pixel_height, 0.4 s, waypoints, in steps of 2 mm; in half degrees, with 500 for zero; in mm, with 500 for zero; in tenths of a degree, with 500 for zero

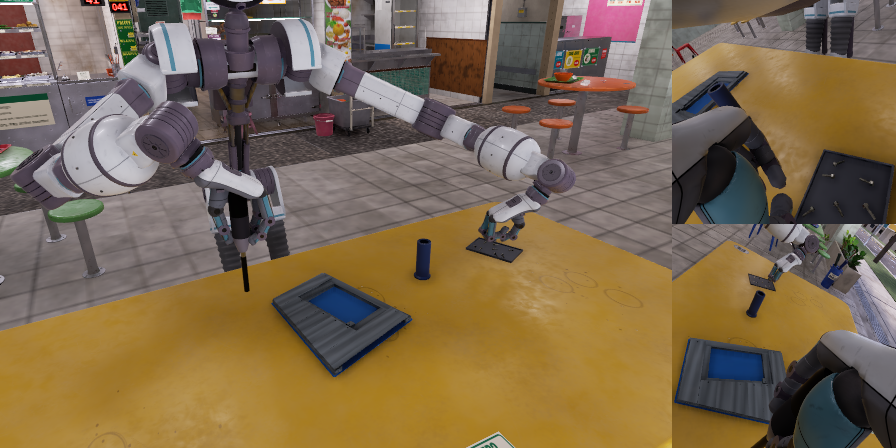R -201 405 847, -5 100 2, 96 4 27, 24, tips 21 31 153, 34 74 155, 8 77 154. L 473 640 1242, -2 99 13, 99 0 12, 0, tips 24 -43 133, 27 -73 135, 9 -54 93. Base. Camera 1458, -1 42 91, 100 3 0

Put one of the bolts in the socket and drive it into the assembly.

R242232528500500500485t503532490i496482493m500485494 L484240400499471501500t500500500i499500500m500500500 B500500500
